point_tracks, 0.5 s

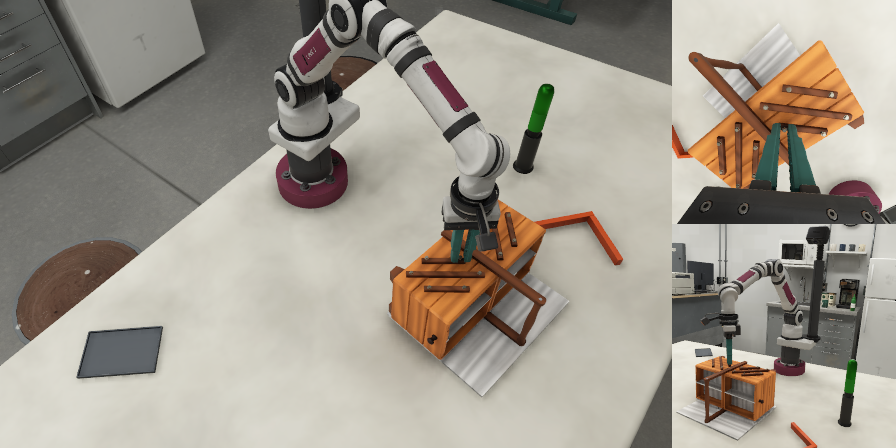R 216 53 901, 7 60 80, -100 4 6, 10. Camera 921, -6 -63 -78
0: (469.3, 210.6, 0.806)
1: (469.1, 253.5, 0.900)
2: (451.4, 254.1, 0.902)

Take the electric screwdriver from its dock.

0: (469.5, 204.4, 0.798)
1: (481.7, 248.1, 0.890)
2: (440.1, 249.7, 0.895)
